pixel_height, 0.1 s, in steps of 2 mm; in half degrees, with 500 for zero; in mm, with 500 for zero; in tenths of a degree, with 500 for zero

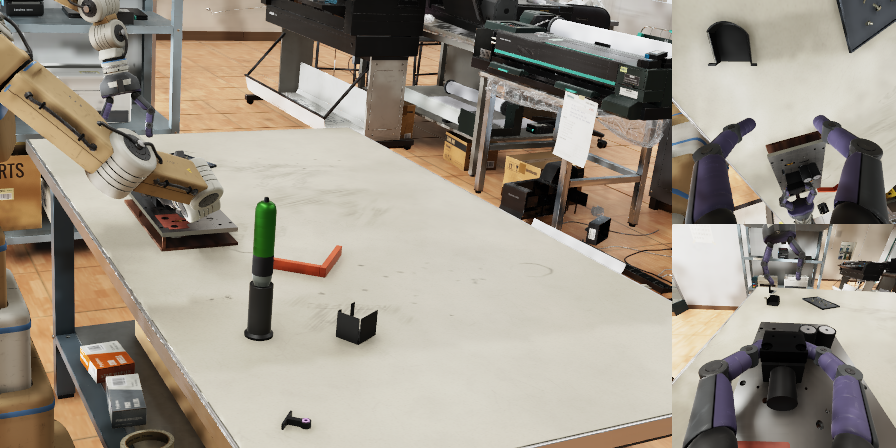R -313 623 1949, -41 19 89, 91 0 42, 35, tips 0 -27 146, 0 25 146. L -440 585 2216, 26 96 -14, 93 -20 31, 68, tips 0 43 146, 0 -42 147. Base. Camera 1457, 3 33 94, 100 -8 0

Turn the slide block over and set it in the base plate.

R164187416500500500485t500507498i500492498 L130134436500500500501t500500500i500500500
